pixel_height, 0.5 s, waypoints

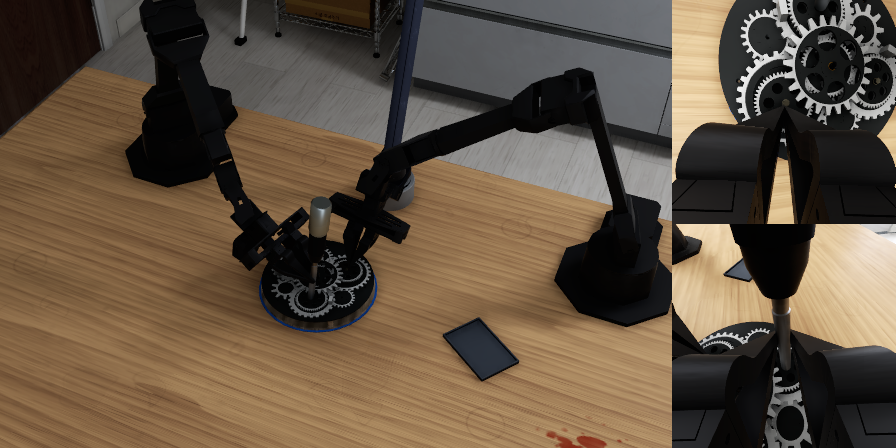R -59 1145 1102, 67 54 -51, -59 -4 -81, 11. L 13 1187 1182, -30 92 -27, -88 -16 45, 0. Camera 1231, -1 68 73, 100 1 0

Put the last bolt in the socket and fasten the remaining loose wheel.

R311275085500450499490 L351259043499499499500
